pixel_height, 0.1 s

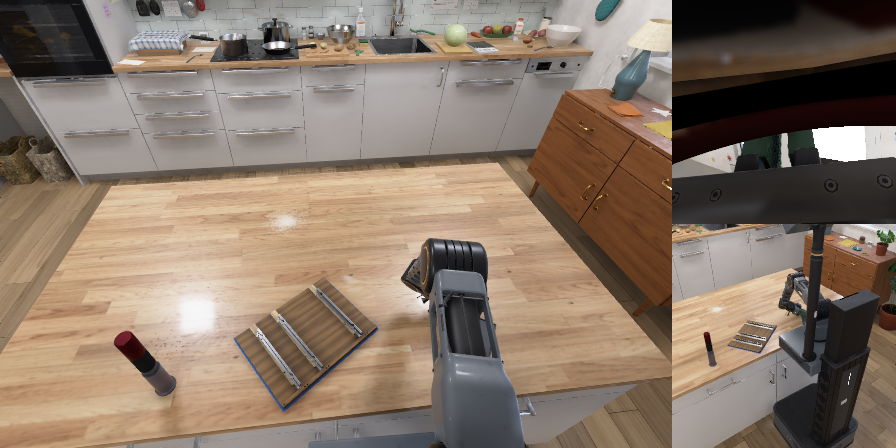R 370 803 489, 79 50 -36, 41 0 91, 10. Base. Camera 829, 0 68 73, 100 0 0

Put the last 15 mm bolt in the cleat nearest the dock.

R469316027500500500490 B500500500
